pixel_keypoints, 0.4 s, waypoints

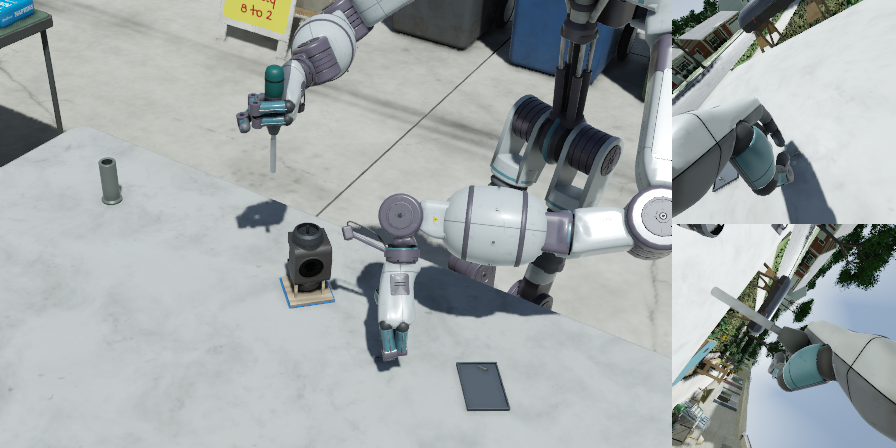R -190 -207 1492, -90 21 -38, 43 53 -73, 0, tips 48 75 129, 30 48 84, 8 47 83. L 96 232 1513, -5 80 60, -7 -60 80, 3, tips 24 -41 133, 26 -75 136, 9 -54 93. Base. Camera 1112, 5 -80 -60

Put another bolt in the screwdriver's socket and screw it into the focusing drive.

R456317499395328500399335500t499504498i502507489m499508490 L551622508544686506546697509t500500500i501500500m500500500 B500500500
